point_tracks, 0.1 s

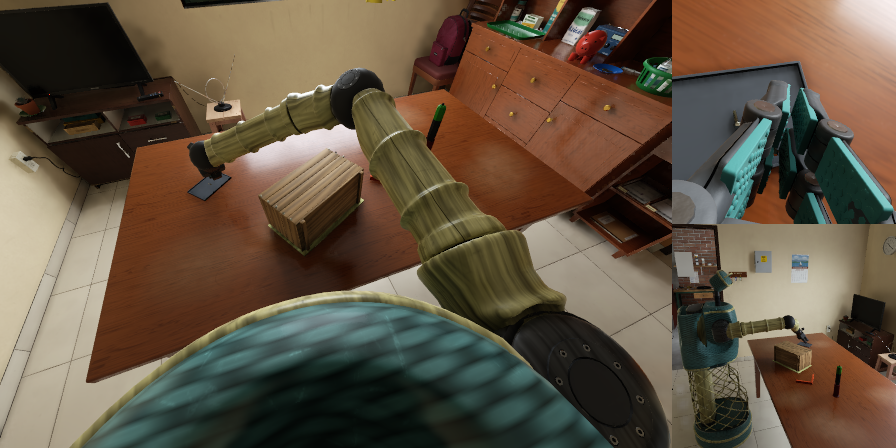R -477 -204 907, -39 -1 92, 82 -47 34, 6. Base. Head -16 54. Camera 679, 0 -59 -81
0: (209.2, 163.7, 0.797)
1: (209.2, 172.0, 0.903)
2: (215.9, 169.4, 0.912)
base: (0.000, 0.000, 0.000)
head: (-0.288, 0.942)

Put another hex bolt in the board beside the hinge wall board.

0: (207.0, 151.1, 0.758)
1: (211.5, 163.3, 0.870)
2: (217.0, 161.6, 0.875)
